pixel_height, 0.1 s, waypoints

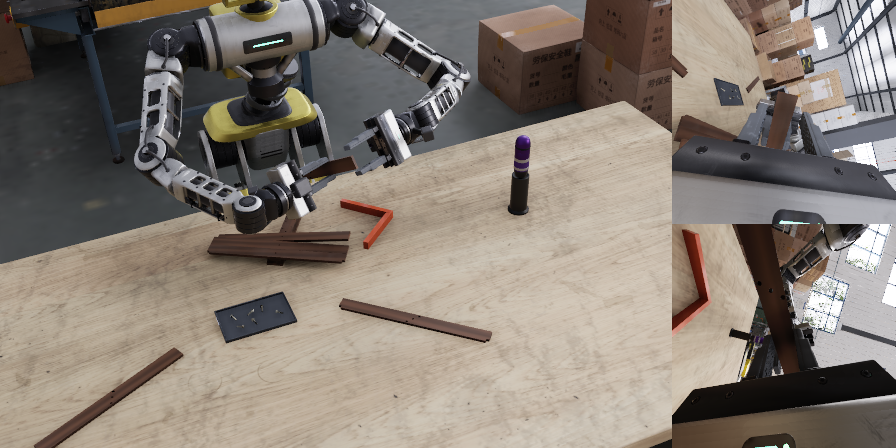R -87 942 1485, 71 0 71, -36 -86 36, 28. L -20 908 1469, -70 1 -71, -37 -86 35, 46. Base. Camera 1139, -4 59 81, 100 7 0

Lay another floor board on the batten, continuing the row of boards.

R324169197500500500487 L352160230502499499500 B500500500
